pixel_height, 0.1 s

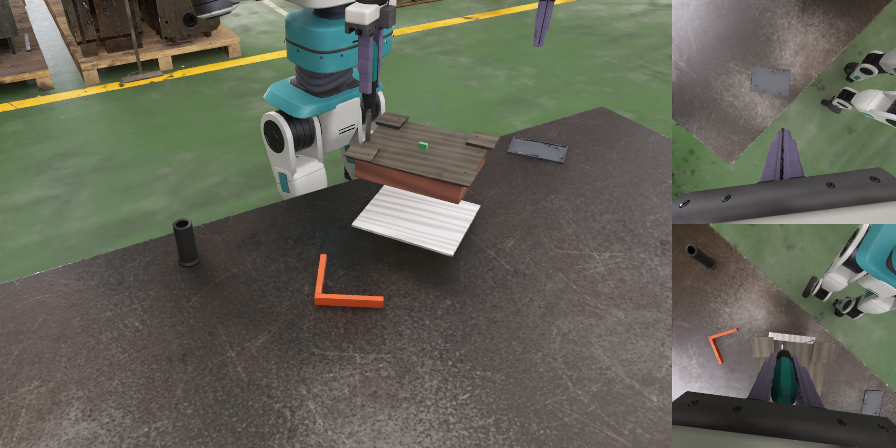R 67 484 1140, 1 100 -1, 49 0 87, 27. L 539 540 1556, 0 100 1, -99 0 16, 2. Base. Camera 802, 0 59 81, 100 0 0

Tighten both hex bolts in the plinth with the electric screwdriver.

R368084316500525501490 L538040262500500500498 B500500500
